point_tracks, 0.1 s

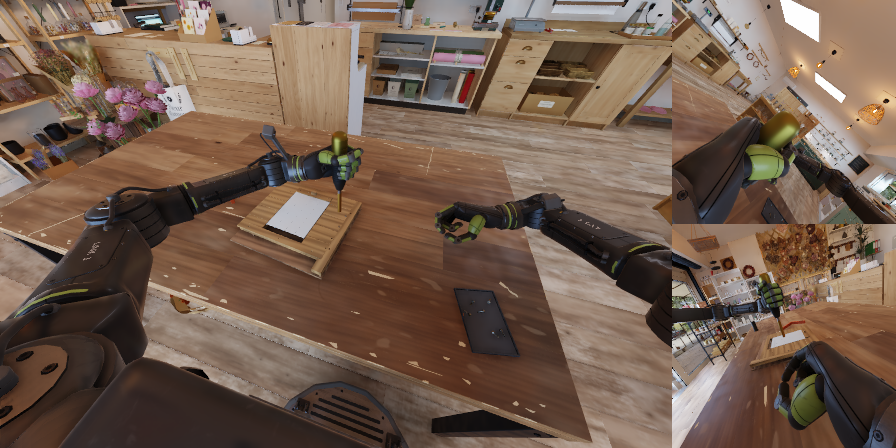R 254 31 547, -72 69 5, -64 -70 34, 0, tips 18 39 106, 19 55 107, 7 42 68, -10 41 61, -22 40 56. L 54 -123 487, 73 44 -52, -66 66 -36, 0, tips 36 -65 102, 20 -35 72, 5 -33 72, -9 -29 69, -20 -28 67. Base. Head 17 47. Camera 541, 0 -68 -73
0: (478.0, 201.6, 0.540)
1: (443.6, 239.0, 0.543)
2: (437.0, 233.1, 0.550)
3: (0.018, 0.039, 0.106)
4: (0.019, 0.055, 0.107)
5: (0.007, 0.042, 0.068)
6: (-0.010, 0.041, 0.061)
7: (-0.022, 0.040, 0.056)
10: (321.1, 150.4, 0.550)
11: (357.1, 168.4, 0.483)
12: (362.9, 163.1, 0.491)
13: (0.036, -0.065, 0.102)
14: (0.020, -0.035, 0.072)
15: (0.005, -0.033, 0.072)
16: (-0.009, -0.029, 0.069)
17: (-0.020, -0.028, 0.067)
base: (0.000, 0.000, 0.000)
head: (0.294, 0.816)

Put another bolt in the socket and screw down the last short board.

0: (477.1, 201.1, 0.532)
1: (445.6, 242.5, 0.542)
2: (438.6, 237.1, 0.547)
3: (0.018, 0.037, 0.107)
4: (0.019, 0.057, 0.108)
5: (0.006, 0.043, 0.072)
6: (-0.009, 0.040, 0.066)
7: (-0.021, 0.039, 0.060)
10: (321.1, 149.8, 0.549)
11: (357.1, 168.3, 0.483)
12: (363.0, 162.9, 0.490)
13: (0.033, -0.073, 0.097)
14: (0.021, -0.043, 0.053)
15: (0.005, -0.044, 0.054)
16: (-0.010, -0.042, 0.049)
17: (-0.022, -0.039, 0.048)
head: (0.292, 0.816)
